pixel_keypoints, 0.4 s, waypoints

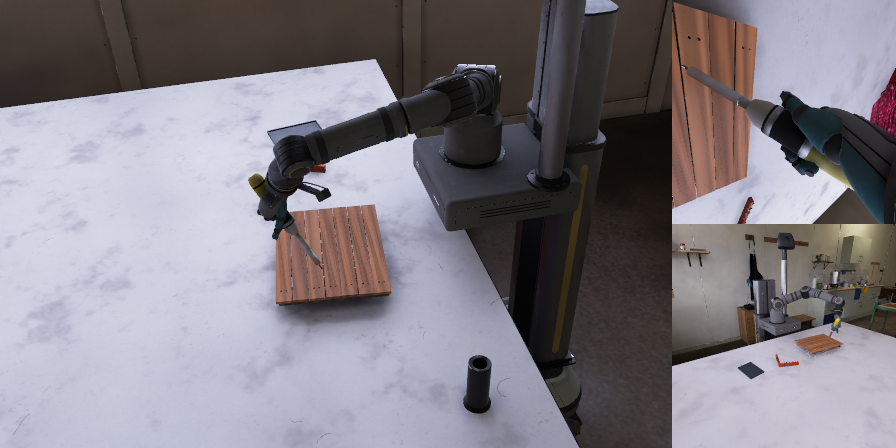R -111 -32 1535, 19 6 98, -75 65 11, 0, tips 54 81 66, 17 29 70, 4 23 57. Base. Camera 1802, -6 -80 -59

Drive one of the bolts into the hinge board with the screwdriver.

R433487477444491481437500479t500499501i500500493m500504492
